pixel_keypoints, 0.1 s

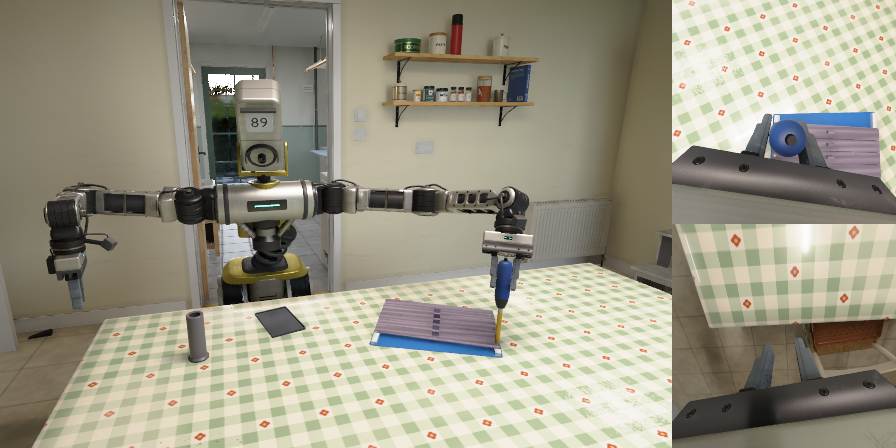R -605 179 960, 1 97 25, 43 22 -87, 30. L 394 142 962, -20 95 -24, -92 -10 39, 33. Base. Camera 554, 0 -97 -25

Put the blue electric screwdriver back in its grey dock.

R235540500 L670514500661585493669588506 B500500500
